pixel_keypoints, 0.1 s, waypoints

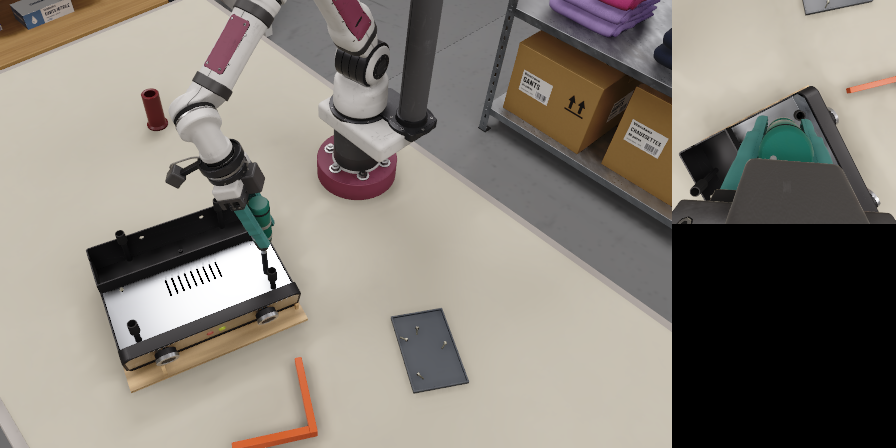R -116 10 1031, 31 64 70, -10 75 -65, 35. Camera 970, 1 -65 -76

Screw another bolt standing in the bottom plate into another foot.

R396435494428500487427514509
